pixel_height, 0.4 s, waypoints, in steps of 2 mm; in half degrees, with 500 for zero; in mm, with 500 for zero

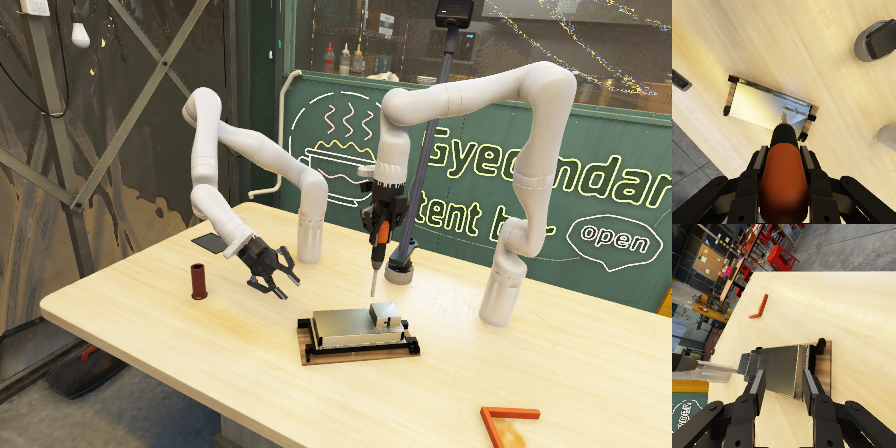R -79 556 820, 75 51 -41, -64 72 -28, 40. L 147 413 856, 0 100 1, 85 -1 52, 35. Camera 1484, 3 42 91, 100 -8 0

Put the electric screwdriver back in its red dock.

R295275479538519474507 L373232545500446500491
